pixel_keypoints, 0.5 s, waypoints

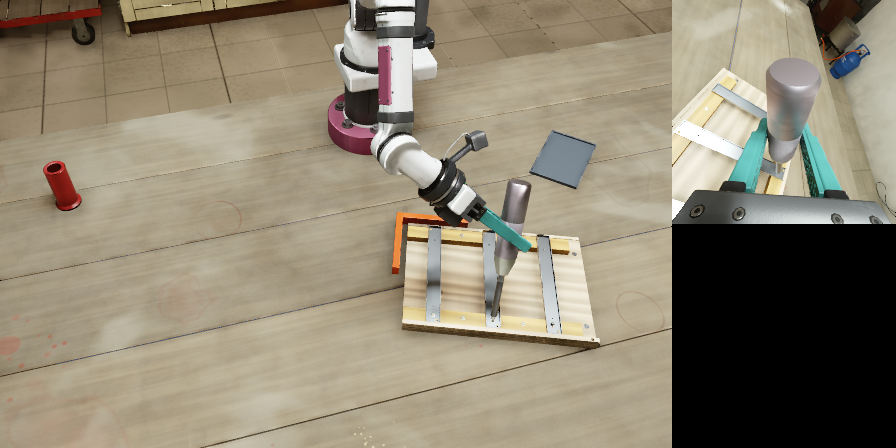R 279 22 1009, 79 53 30, 12 35 -93, 36. Camera 1668, 0 -67 -74

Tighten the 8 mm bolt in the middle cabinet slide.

R621458502676517485680525518
